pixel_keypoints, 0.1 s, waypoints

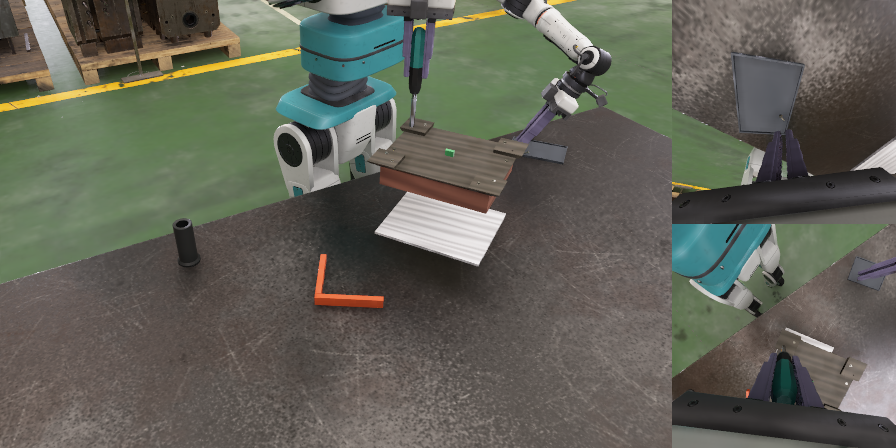R 170 -324 1246, 1 79 61, 97 14 -20, 27. L 502 -226 1584, -50 67 56, -11 59 -80, 8. Base. Camera 802, 0 -81 -59

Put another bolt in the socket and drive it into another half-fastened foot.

R597177503587263499596263506 L716322500685378498684369502 B500500500
